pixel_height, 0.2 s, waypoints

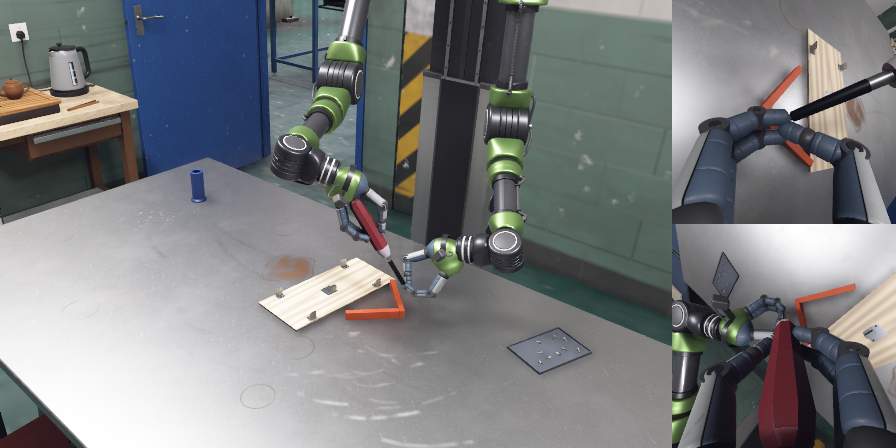R 89 633 1193, 52 85 -11, -85 53 9, 19, tips 0 -18 145, 12 18 146, -12 18 146. L 167 770 1181, -74 66 -10, -54 -51 67, 0, tips 0 3 128, 12 -4 131, -12 -3 131. Base. Camera 836, 1 46 89, 100 -2 0

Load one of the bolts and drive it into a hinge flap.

R371229203508514499485t500518492i500484493m500483493 L404287066t500502501i500500499m500499500 B500500500
